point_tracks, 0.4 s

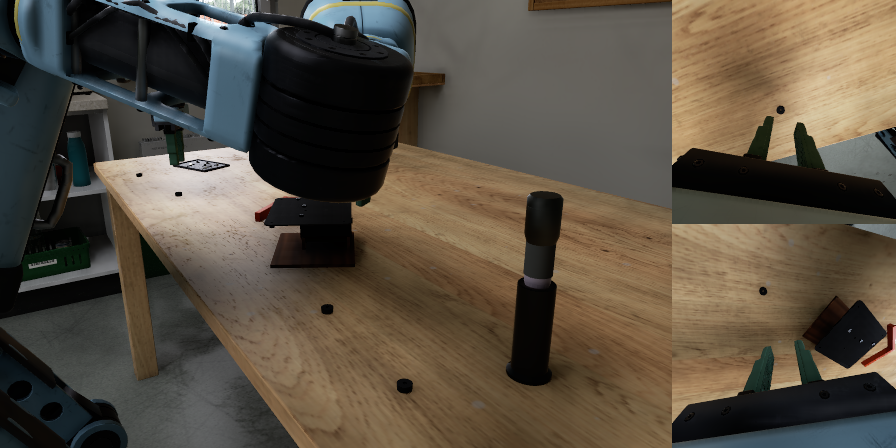R 21 -45 764, 0 84 55, -75 -36 55, 30. L -376 -156 1344, 3 95 31, -6 31 -95, 30. Base. Camera 356, -2 -95 -31
0: (351.6, 105.0, 0.698)
1: (365.0, 196.0, 0.750)
2: (336.4, 183.7, 0.777)
10: (170.1, 105.8, 1.307)
11: (172.6, 159.4, 1.321)
12: (179.4, 155.1, 1.368)
base: (0.000, 0.000, 0.000)

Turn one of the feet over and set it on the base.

10: (154.8, 106.5, 1.380)
11: (157.3, 157.2, 1.395)
12: (164.3, 153.2, 1.442)
